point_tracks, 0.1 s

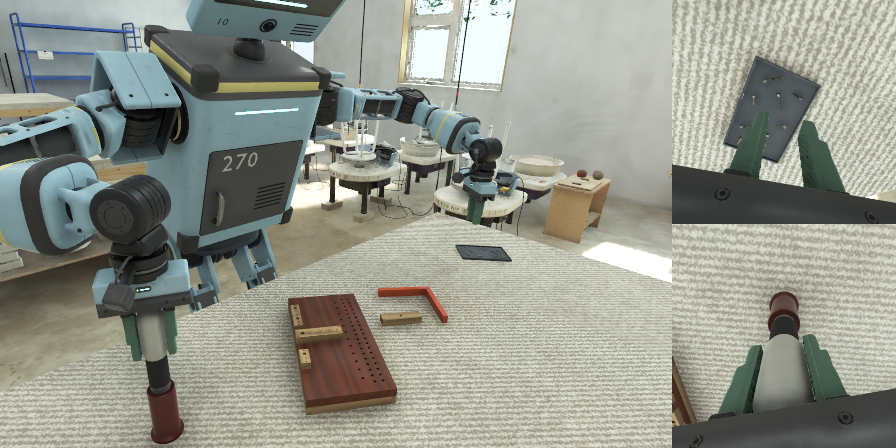R -256 173 579, -3 93 37, -93 10 -35, 35. L 418 -18 1246, -4 93 37, -16 -37 91, 28. Base. Camera 1303, 4 -93 -37
0: (141.6, 270.4, 0.535)
1: (174.2, 341.8, 0.588)
2: (132.3, 349.8, 0.569)
10: (479.3, 179.0, 1.202)
11: (468.8, 214.4, 1.268)
12: (476.2, 220.1, 1.224)
base: (0.000, 0.000, 0.000)

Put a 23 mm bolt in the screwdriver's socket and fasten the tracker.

0: (141.7, 270.7, 0.535)
1: (161.3, 344.5, 0.583)
2: (145.4, 347.5, 0.575)
10: (481.9, 189.5, 1.215)
11: (472.4, 225.2, 1.272)
12: (478.4, 228.6, 1.247)
